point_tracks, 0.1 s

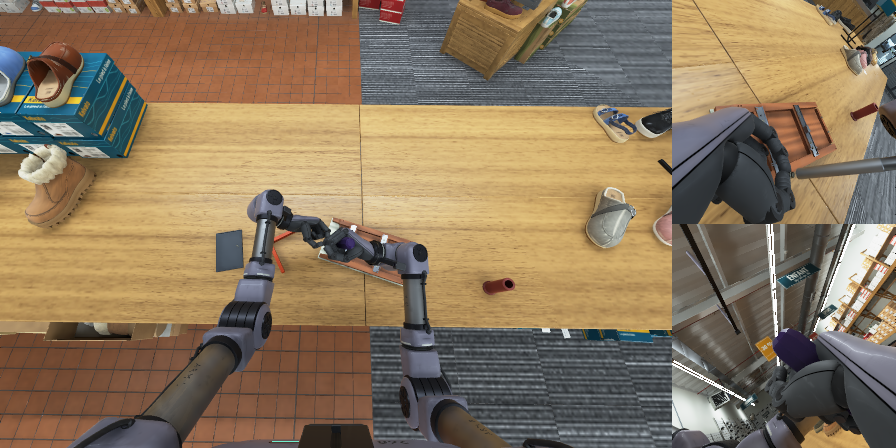R -34 78 570, -83 42 -36, -39 -91 -16, 0, tips 35 64 102, 21 39 66, 5 38 66, -11 34 62, -26 31 59. L -37 69 783, 55 84 5, -60 43 -68, 0, tips 16 -41 108, 21 -51 109, 5 -44 65, -12 -42 58, -27 -39 53. Base. Head 0 69. Camera 1645, 0 -36 -93
0: (361.3, 233.9, 0.614)
1: (322.2, 260.3, 0.572)
2: (318.8, 252.6, 0.568)
3: (0.035, 0.064, 0.102)
4: (0.021, 0.039, 0.066)
5: (0.005, 0.038, 0.066)
6: (-0.011, 0.034, 0.062)
7: (-0.026, 0.031, 0.059)
10: (302.5, 213.3, 0.777)
11: (321.3, 246.3, 0.776)
12: (325.3, 243.2, 0.789)
13: (0.016, -0.041, 0.108)
14: (0.021, -0.051, 0.109)
15: (0.005, -0.044, 0.065)
16: (-0.012, -0.042, 0.058)
17: (-0.027, -0.039, 0.053)
base: (0.000, 0.000, 0.000)
head: (0.000, 1.200)

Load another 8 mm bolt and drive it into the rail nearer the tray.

0: (361.2, 234.0, 0.613)
1: (322.0, 260.5, 0.571)
2: (318.6, 252.9, 0.568)
3: (0.035, 0.065, 0.102)
4: (0.019, 0.046, 0.059)
5: (0.008, 0.047, 0.058)
6: (-0.008, 0.042, 0.054)
7: (-0.025, 0.040, 0.047)
10: (297.6, 216.8, 0.772)
11: (321.2, 246.8, 0.776)
12: (324.7, 243.0, 0.789)
13: (0.017, -0.043, 0.108)
14: (0.021, -0.048, 0.107)
